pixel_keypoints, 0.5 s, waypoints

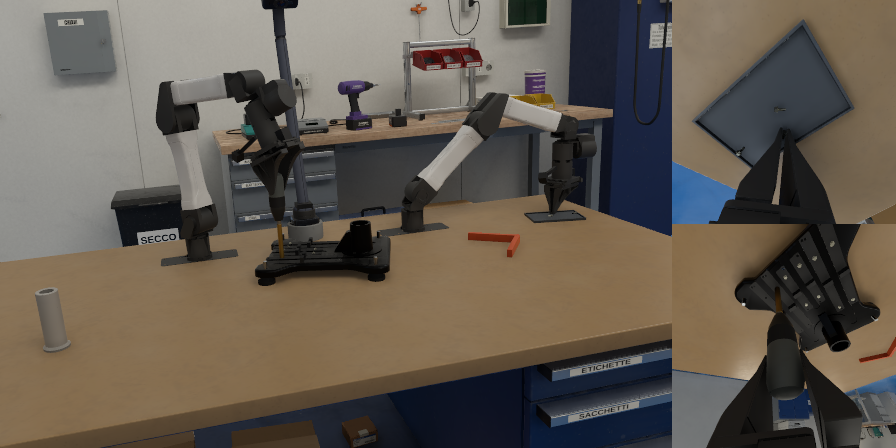R -139 -83 1448, 40 92 1, 54 -24 80, 37. L 638 -41 1839, 6 96 26, -65 -16 74, 6. Camera 1251, -6 -96 -26

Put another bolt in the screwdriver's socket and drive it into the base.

R419373499433446502446440497 L715418500711477498717479502
